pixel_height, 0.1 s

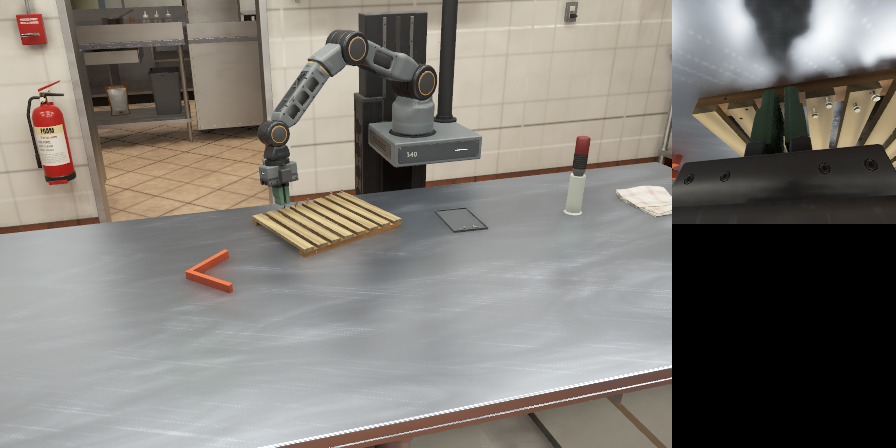R -167 593 1562, 7 99 -12, 82 1 57, 6. Base. Camera 638, -1 40 92, 100 2 0

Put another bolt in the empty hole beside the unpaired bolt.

R281199044499500500494 B500500500
